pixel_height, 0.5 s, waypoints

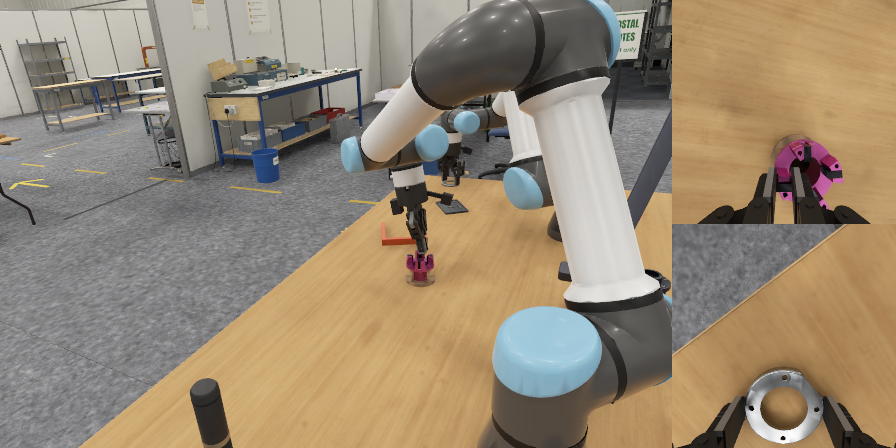R 403 565 1728, 0 100 1, 43 0 -90, 68. L 173 497 1035, 15 97 -21, -34 -15 -93, 14. Camera 586, -3 38 92, 100 8 0

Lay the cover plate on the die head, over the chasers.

R449178020500500500495 L421243086500500500494
